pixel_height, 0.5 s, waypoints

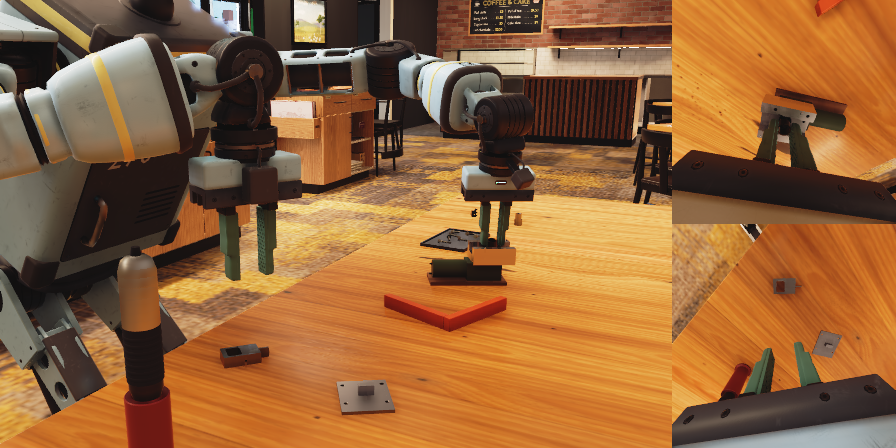R -97 217 699, 0 100 0, 85 0 53, 29. L 265 292 1092, 0 99 15, -100 0 2, 17. Base. Camera 369, 0 24 97, 100 1 0

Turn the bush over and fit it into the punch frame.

R249264153 L492240072503500500483 B500500500
